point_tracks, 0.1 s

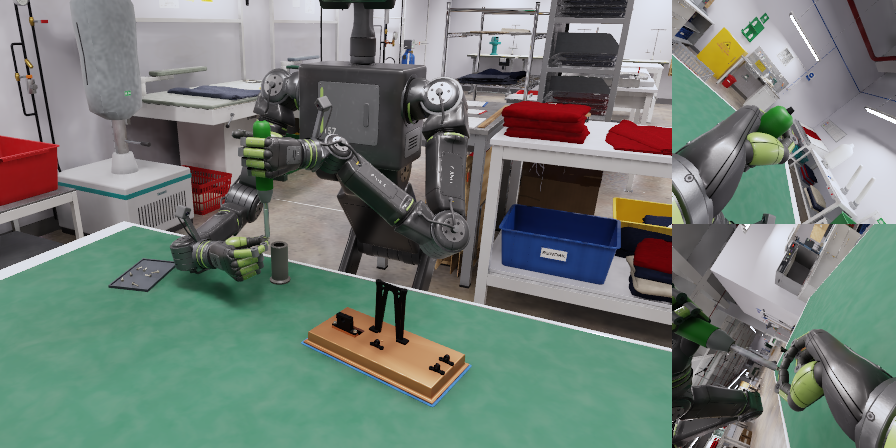R -130 39 1074, 97 -25 2, 11 36 -93, 0, tips 18 39 106, 20 51 107, 6 44 64, -10 42 57, -22 41 52. L -201 -151 1007, -100 -8 0, 1 -24 97, 0, tips 36 -63 103, 20 -36 71, 5 -35 70, -9 -30 66, -21 -29 64. Base. Camera 562, 1 -93 -36
0: (213.0, 257.4, 1.071)
1: (270.6, 240.3, 1.083)
2: (270.7, 244.2, 1.064)
3: (0.018, 0.039, 0.106)
4: (0.020, 0.051, 0.107)
5: (0.006, 0.044, 0.064)
6: (-0.010, 0.042, 0.057)
7: (-0.022, 0.041, 0.052)
10: (291.9, 148.0, 1.007)
11: (229.8, 142.7, 1.017)
12: (227.6, 143.7, 0.997)
13: (0.036, -0.063, 0.103)
14: (0.020, -0.036, 0.071)
15: (0.005, -0.035, 0.070)
16: (-0.009, -0.030, 0.066)
17: (-0.021, -0.029, 0.064)
base: (0.000, 0.000, 0.000)

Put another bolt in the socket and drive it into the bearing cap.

0: (213.0, 256.2, 1.070)
1: (270.7, 239.1, 1.082)
2: (270.8, 243.0, 1.064)
3: (0.019, 0.043, 0.104)
4: (0.021, 0.047, 0.105)
5: (0.006, 0.045, 0.064)
7: (-0.021, 0.042, 0.052)
10: (291.9, 147.4, 1.007)
11: (229.8, 142.5, 1.017)
12: (227.6, 143.5, 0.997)
13: (0.034, -0.066, 0.101)
14: (0.021, -0.044, 0.056)
15: (0.005, -0.045, 0.055)
16: (-0.011, -0.043, 0.054)
17: (-0.022, -0.039, 0.047)
